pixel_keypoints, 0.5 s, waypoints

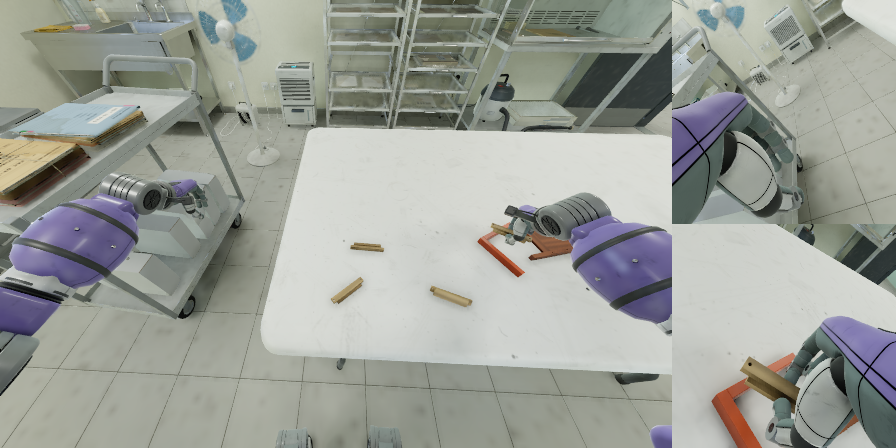R 473 32 614, 2 62 78, 55 -66 51, 6, tips 18 31 107, 18 60 108, 6 45 63, -10 43 56. L -389 -42 647, -2 54 84, 14 84 -53, 26, tips 15 -26 125, 20 -67 125, 4 -67 126, -13 -67 122. Base. Head 0 50. Camera 1307, 0 -64 -77

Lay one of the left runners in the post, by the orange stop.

R700471500669520503671513496t499505496i501493497m500500501r500499501 L342433500364484503367469496t500500500i500500500m500501499r500500500 B499414500
